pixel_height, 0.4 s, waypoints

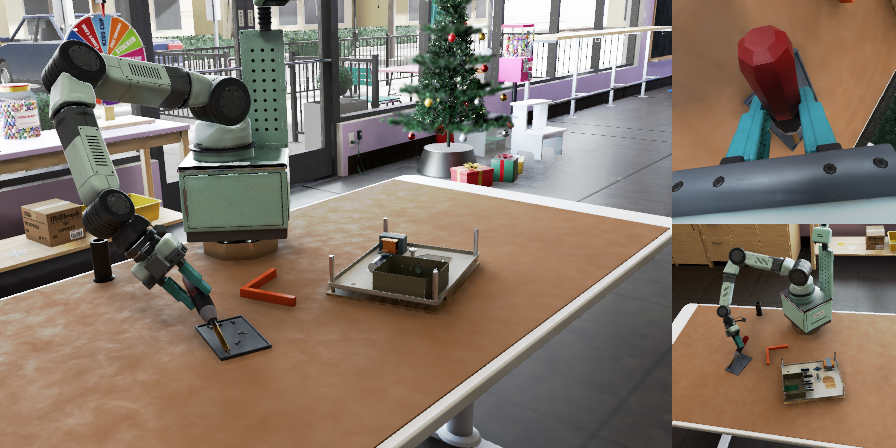R -277 507 1188, 67 75 1, 74 -66 13, 31. Camera 572, -1 30 95, 100 2 0

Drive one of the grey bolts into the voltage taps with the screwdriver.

R191283078500500500469
